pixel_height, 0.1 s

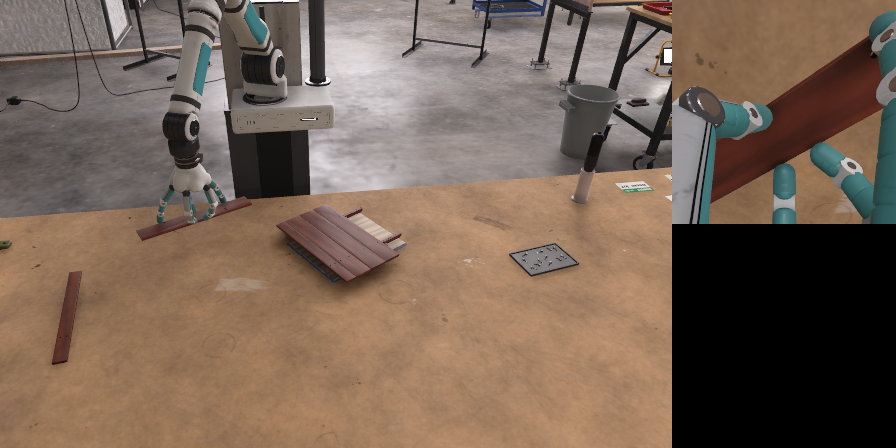R -376 774 1195, 0 100 0, 56 0 -83, 41, tips 0 -28 145, 89 -29 145, 17 24 145, -17 24 145, -89 -29 145. Base. Camera 864, 0 56 83, 100 0 0

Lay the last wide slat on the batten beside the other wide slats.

R216212090500479499485t500502499i499500500m499498499r501498499l500500500 B500500500
